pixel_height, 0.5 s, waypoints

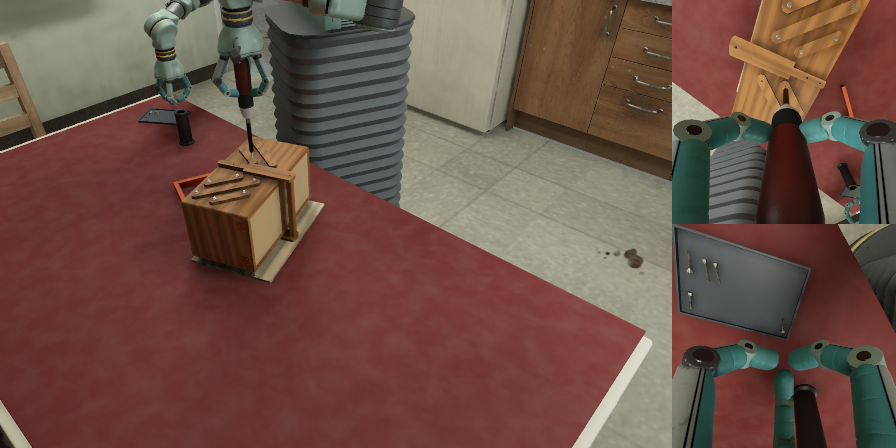R -521 762 1629, 0 100 0, 92 0 -40, 12, tips 0 -14 133, 12 7 132, -12 7 132. L -195 494 1098, 0 100 -2, -85 0 -52, 25, tips 0 23 132, 18 -9 132, -17 -8 132. Base. Camera 835, 0 61 79, 100 1 0

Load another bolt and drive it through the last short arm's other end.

R174102073500500500501t500500500i500500500m500500500 L246096336500500500486t500485489i481511485m517510487 B500500500
